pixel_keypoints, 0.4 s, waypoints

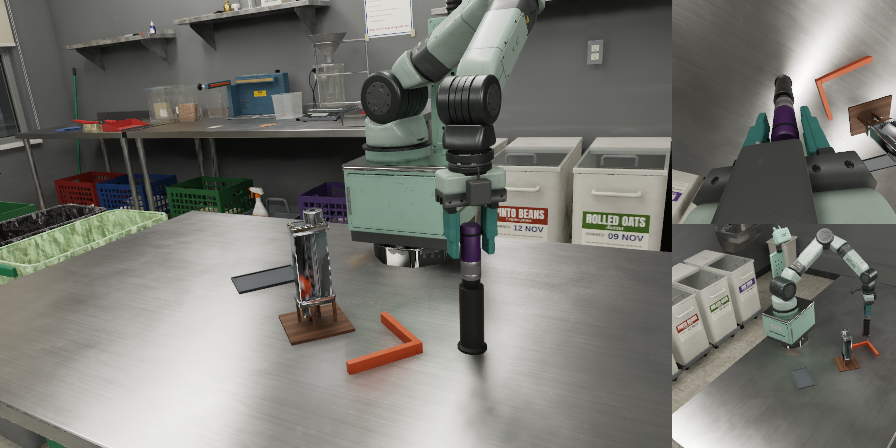R 210 35 850, 8 95 30, -99 12 -9, 46. Camera 480, -9 -95 -29

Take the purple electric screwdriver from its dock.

R632438507653544507613552507
